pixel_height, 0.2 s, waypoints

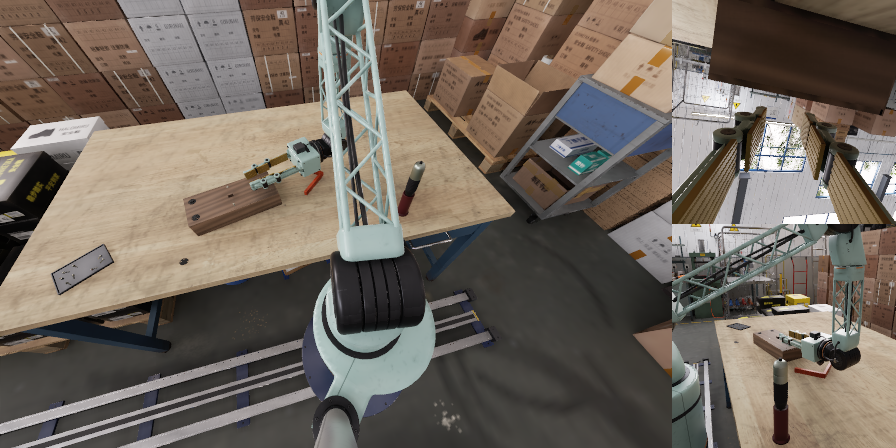R -291 564 587, -84 4 -54, 54 8 -84, 46. Base. Camera 668, 0 82 57, 100 0 0

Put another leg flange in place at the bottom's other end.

R252175115529483494500 B500500500
